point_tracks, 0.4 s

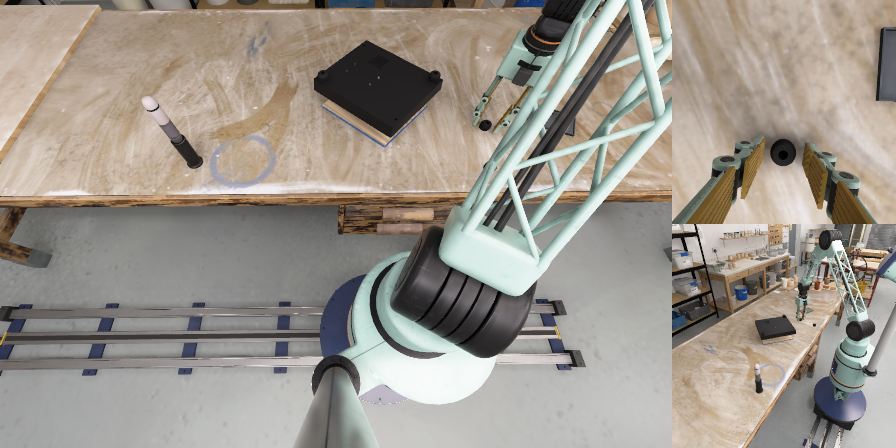R 493 -332 845, 0 42 91, 87 45 -21, 54. Base. Head -26 65. Camera 653, 0 -42 -91
0: (510.2, 87.3, 0.736)
1: (476.3, 116.2, 0.853)
2: (499.1, 124.6, 0.837)
base: (0.000, 0.000, 0.000)
head: (-0.454, 1.135)

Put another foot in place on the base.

0: (510.3, 87.1, 0.735)
1: (479.8, 117.4, 0.849)
2: (495.6, 123.2, 0.839)
